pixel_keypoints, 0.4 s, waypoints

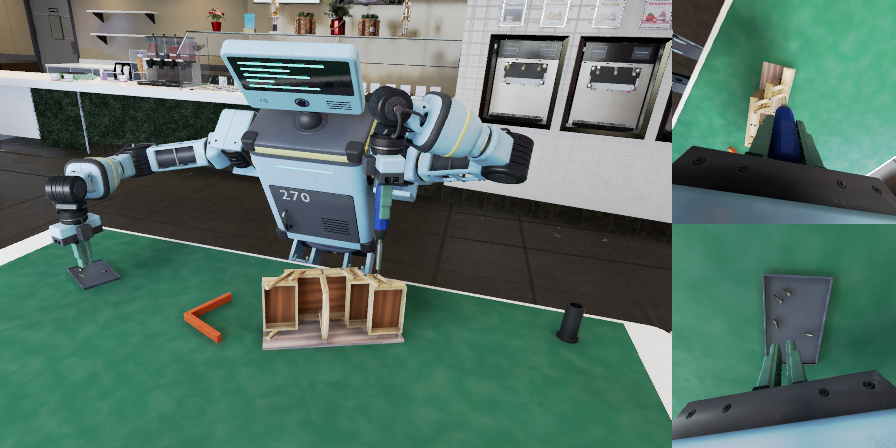R -685 102 1204, 1 92 39, 51 -34 79, 9. L 96 -29 908, -3 93 38, 13 38 -92, 28. Base. Camera 1386, 3 -93 -38

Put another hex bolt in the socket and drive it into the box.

R239499507241562503253555509 L549391500546480514544475486 B500500500
